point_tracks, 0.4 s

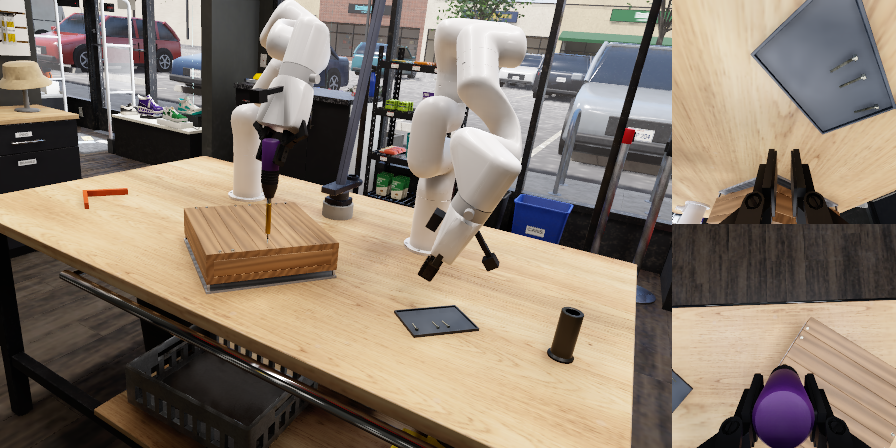R -130 -148 1010, -30 95 -4, -84 -24 49, 36. L 199 91 1035, -39 77 51, -37 38 -85, 12. Camera 522, 9 -94 -34
0: (289.6, 95.7, 1.015)
1: (282.5, 153.1, 0.996)
2: (261.3, 148.4, 1.023)
10: (459.3, 222.4, 0.973)
11: (428.1, 269.6, 1.021)
12: (431.2, 262.6, 1.048)

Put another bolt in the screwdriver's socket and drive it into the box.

0: (289.7, 95.2, 1.015)
1: (275.8, 151.1, 1.004)
2: (267.9, 149.4, 1.014)
10: (460.1, 227.5, 0.953)
11: (435.5, 278.7, 1.000)
12: (443.6, 275.8, 1.018)
